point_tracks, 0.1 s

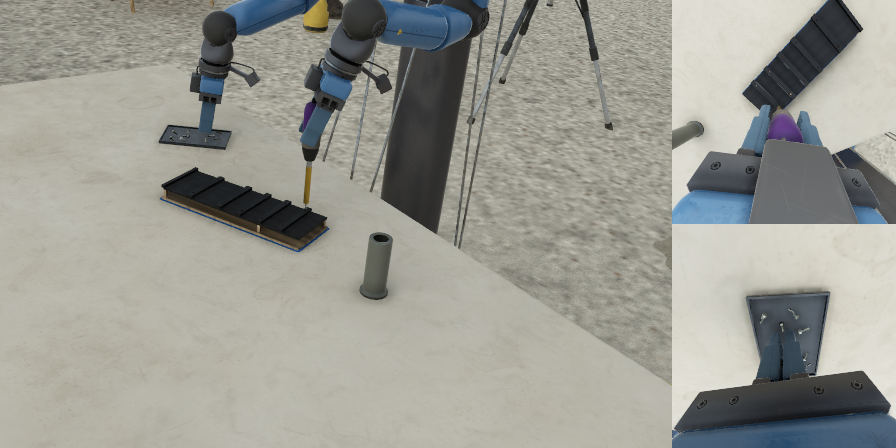R -293 -222 1811, -21 86 46, 10 49 -87, 7. L -48 -162 1431, -43 81 41, -8 -48 87, 38. Base. Camera 735, 9 -87 -48
0: (212.3, 74.0, 1.756)
1: (205.0, 122.2, 1.823)
2: (204.5, 126.8, 1.800)
10: (336.8, 72.3, 1.382)
11: (307.1, 125.8, 1.456)
12: (308.8, 138.3, 1.406)
base: (0.000, 0.000, 0.000)

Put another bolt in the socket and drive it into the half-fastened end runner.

0: (212.3, 73.9, 1.756)
1: (205.0, 122.0, 1.824)
2: (204.6, 126.8, 1.799)
10: (336.7, 73.6, 1.383)
11: (307.1, 128.1, 1.453)
12: (308.6, 138.4, 1.411)
